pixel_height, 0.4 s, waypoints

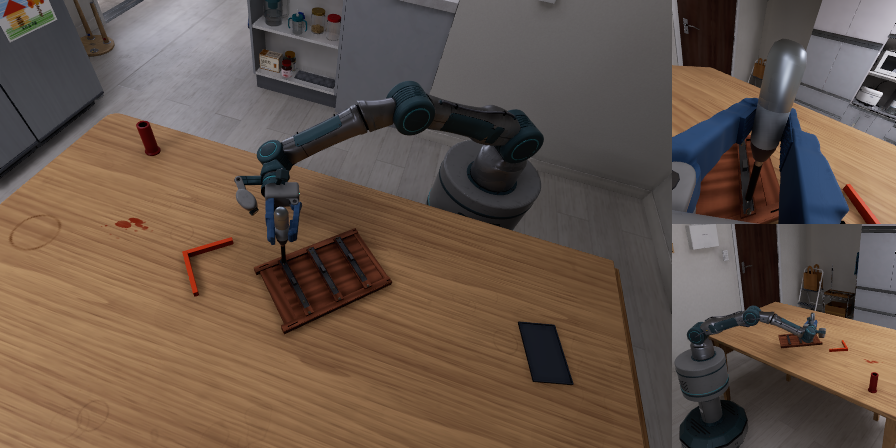R -76 717 510, 10 5 -99, -100 1 -10, 29. Base. Camera 887, 7 79 61, 100 -9 0

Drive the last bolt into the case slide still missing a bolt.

R274236169500500500472
